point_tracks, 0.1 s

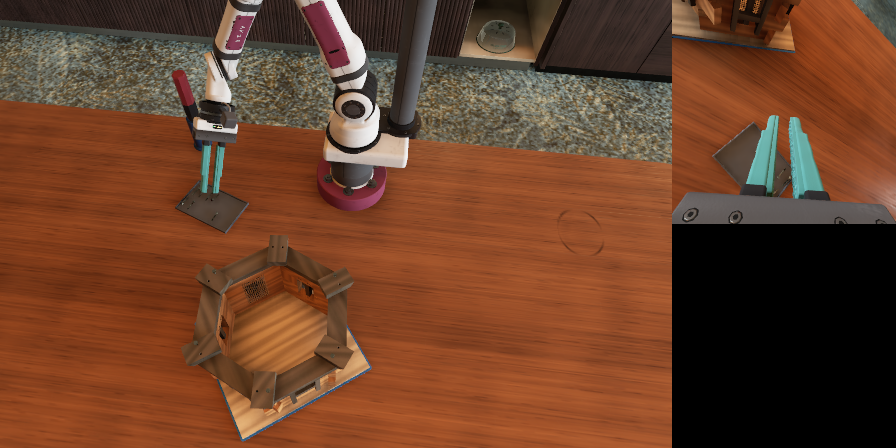R -264 -78 975, -17 94 29, -89 -2 -45, 12. Camera 936, 0 -53 -85
0: (214.2, 128.2, 0.939)
1: (216.4, 186.0, 0.982)
2: (200.9, 185.1, 0.967)

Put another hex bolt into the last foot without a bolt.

0: (212.9, 127.2, 0.970)
1: (212.3, 184.1, 1.005)
2: (197.0, 181.8, 0.995)
